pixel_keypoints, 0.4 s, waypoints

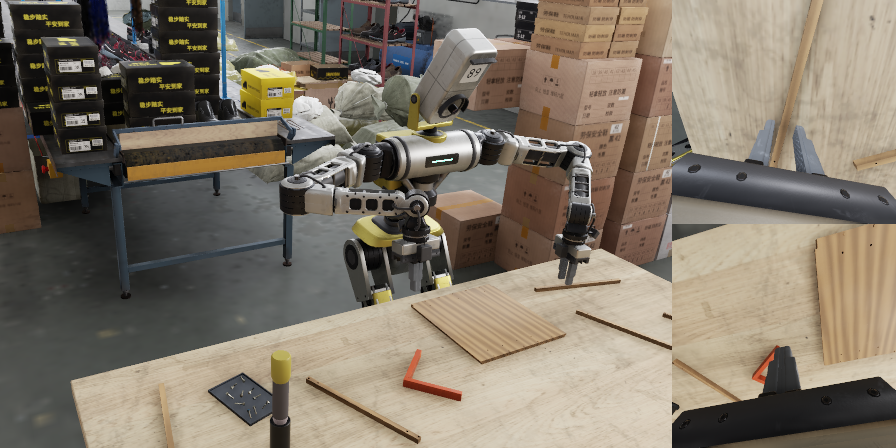R 196 152 1565, 2 96 27, 87 -15 46, 0. L 686 161 1894, -5 92 40, 27 39 -88, 26. Base. Camera 897, 5 -92 -39

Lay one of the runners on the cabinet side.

R578521500 L733534505730593505721582504
